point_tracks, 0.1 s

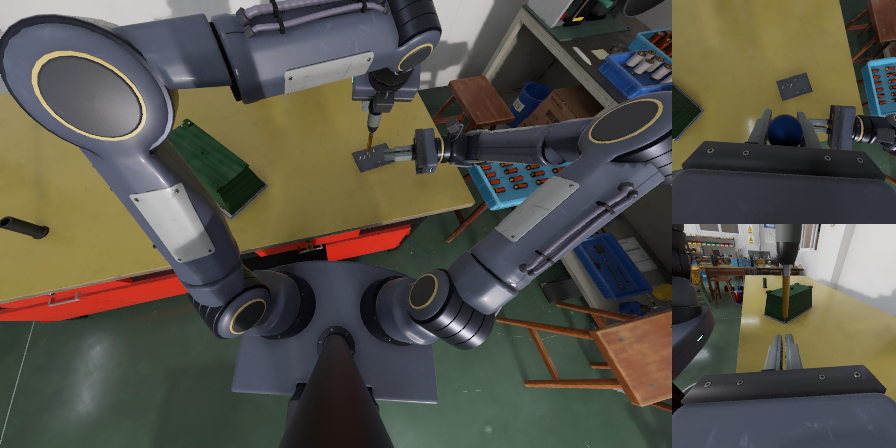R 144 -192 624, -98 4 19, 2 -96 26, 4. L 87 -260 491, 2 -11 99, 100 4 -2, 35. Base. Camera 1470, 0 -39 -92
0: (433.2, 149.5, 0.600)
1: (387.3, 157.6, 0.620)
2: (386.9, 149.9, 0.627)
10: (386.2, 73.7, 0.372)
11: (387.7, 104.4, 0.491)
12: (362.3, 103.7, 0.492)
base: (0.000, 0.000, 0.000)

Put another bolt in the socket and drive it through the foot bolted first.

0: (436.1, 145.8, 0.603)
1: (390.7, 159.4, 0.637)
2: (389.7, 147.0, 0.636)
10: (360.9, 66.1, 0.374)
11: (359.5, 98.2, 0.494)
12: (350.3, 98.2, 0.494)
